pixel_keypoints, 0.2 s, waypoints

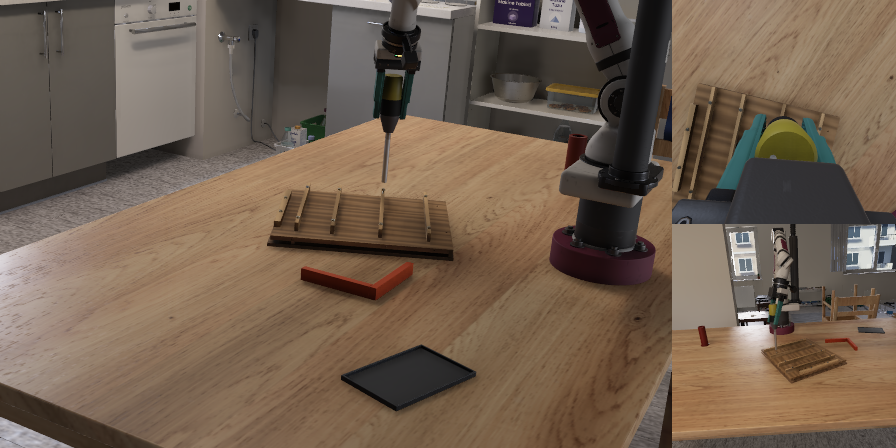R 101 -211 1780, -9 79 61, 99 3 10, 38. Camera 567, 6 -94 -32

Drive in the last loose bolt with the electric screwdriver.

R560250500539334500564335499
